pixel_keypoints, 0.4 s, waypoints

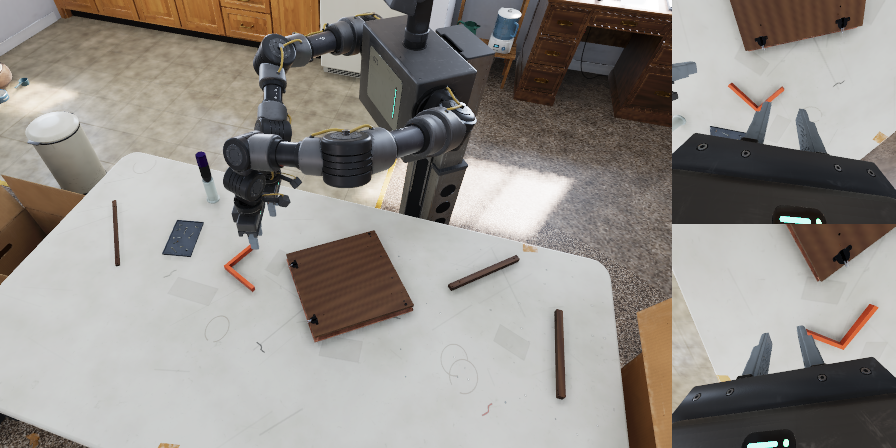R -194 -52 1364, 0 65 76, -8 76 -65, 36. L -211 38 1157, -1 65 76, -7 76 -65, 36. Base. Camera 1166, 1 -65 -76

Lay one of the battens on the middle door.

R434435499440466499437486499 L416476497420534497423510497 B500500646
